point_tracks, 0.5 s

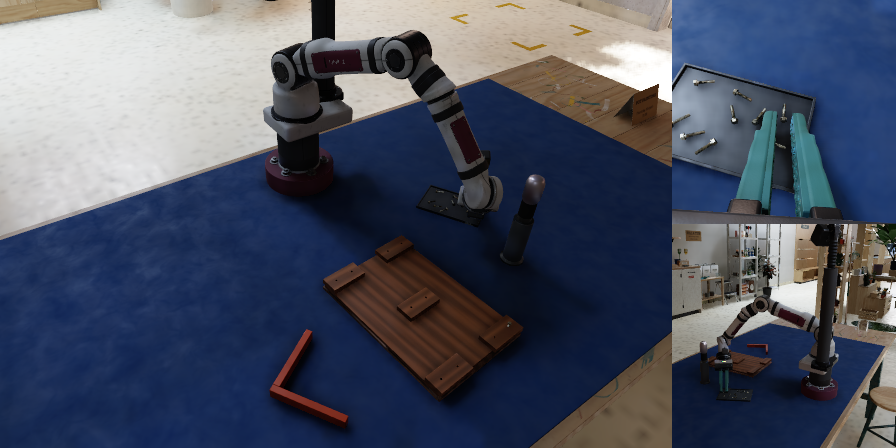R 320 -46 1156, 21 5 98, 96 19 -22, 12. Camera 741, 1 -76 -65
0: (477.8, 197.9, 1.039)
1: (467.4, 201.7, 1.160)
2: (481.6, 204.2, 1.153)

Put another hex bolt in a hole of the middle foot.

0: (478.0, 198.6, 1.053)
1: (467.2, 202.3, 1.173)
2: (481.3, 204.8, 1.166)
